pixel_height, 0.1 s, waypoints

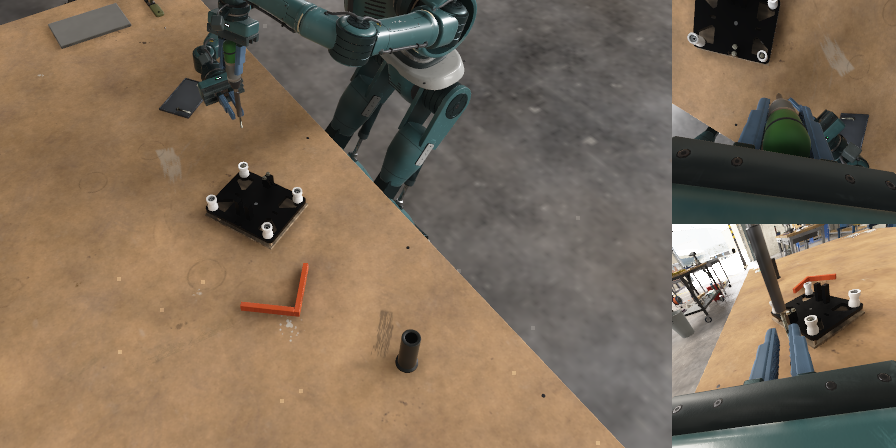R -257 1134 1264, 47 12 -87, -88 5 -47, 13. L -244 962 1230, -14 96 -23, -86 0 52, 33. Base. Camera 1256, 0 78 62, 100 0 0

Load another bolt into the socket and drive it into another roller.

R229106112530507483500 L231066294500501500468 B500500500
